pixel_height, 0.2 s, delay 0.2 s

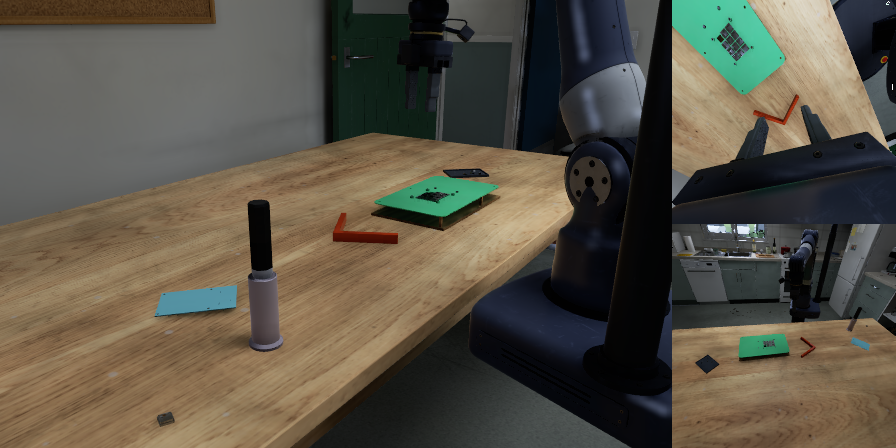R 166 149 1154, -5 100 -3, 53 0 -85, 50. Base. Camera 417, 0 33 95, 100 1 0

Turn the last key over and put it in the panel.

R406108269497440503500
